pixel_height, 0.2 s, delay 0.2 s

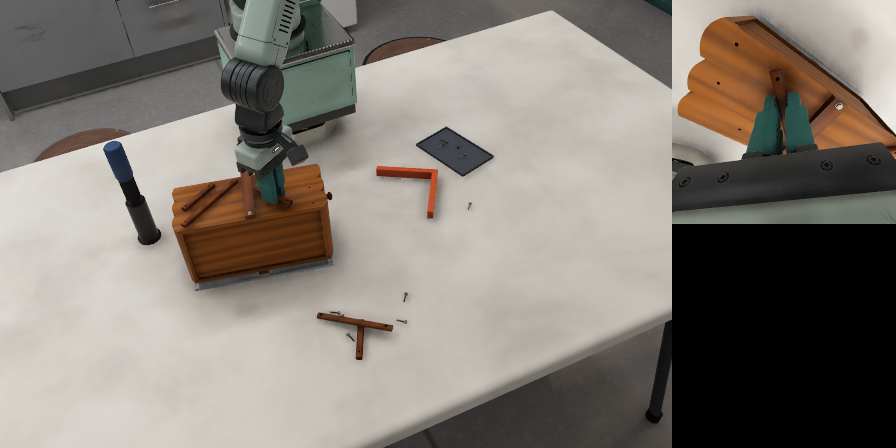R -169 748 838, -1 100 1, -57 0 -82, 11. Camera 920, -5 70 71, 100 8 0

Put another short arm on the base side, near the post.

R273196164500500500489
